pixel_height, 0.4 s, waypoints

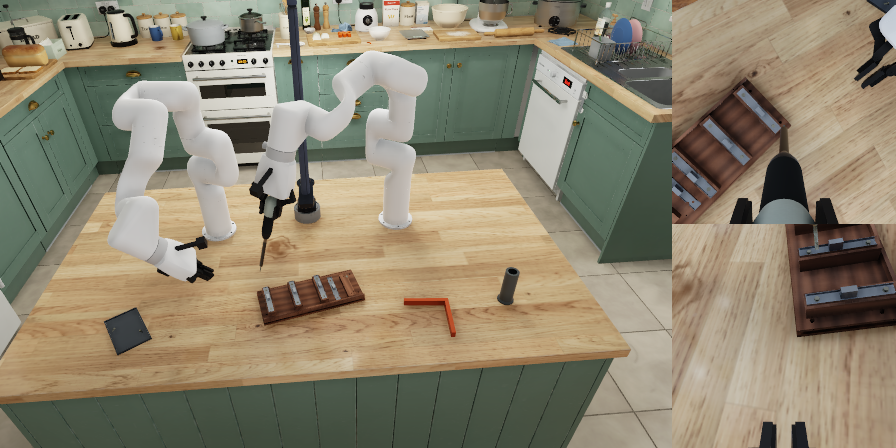R -411 899 989, 61 75 26, 23 14 -96, 8. L -198 701 1026, -25 96 -14, -88 -17 44, 34. Camera 1028, -2 60 80, 100 3 0

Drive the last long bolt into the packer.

R204267145495529551501 L305212314505499488466
